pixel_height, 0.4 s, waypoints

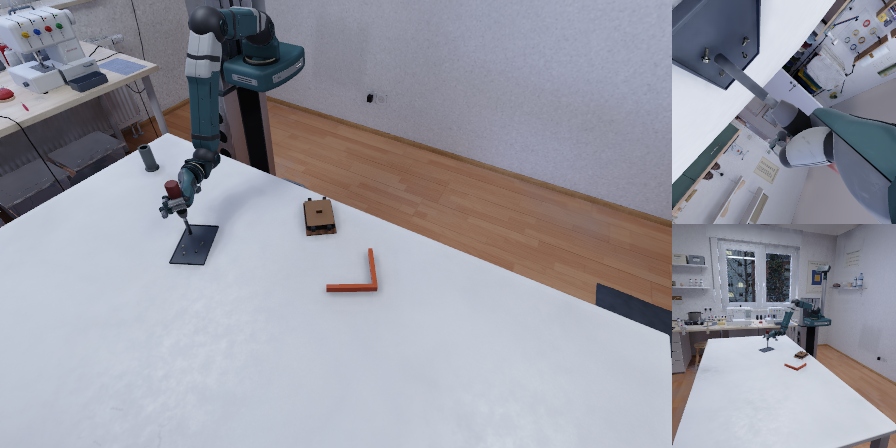R -460 641 678, -76 1 -65, 65 -8 -76, 0, tips 35 64 103, 20 39 66, 5 39 65. Base. Camera 780, 1 71 70, 100 -2 0

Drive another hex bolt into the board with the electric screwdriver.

R155206148500499500500t499501499i502509492m500508492 B500500500
